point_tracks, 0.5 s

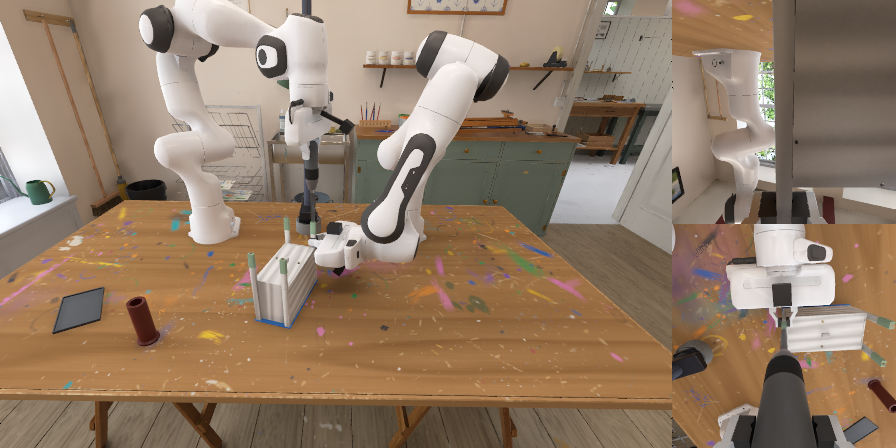R -62 -180 779, -1 89 46, -33 43 -84, 35. L -61 45 893, -96 -6 28, -28 43 -86, 8. Camera 591, 1 -89 -45
0: (308.4, 99.1, 0.725)
1: (314.1, 148.2, 0.803)
2: (305.3, 153.5, 0.756)
10: (354.6, 242.0, 0.859)
11: (311.9, 241.2, 0.881)
12: (315.2, 236.5, 0.905)

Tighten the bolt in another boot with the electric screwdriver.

0: (308.9, 102.0, 0.727)
1: (311.5, 152.3, 0.791)
2: (308.3, 154.2, 0.774)
10: (354.6, 242.5, 0.860)
11: (312.4, 241.1, 0.885)
12: (314.8, 237.7, 0.903)
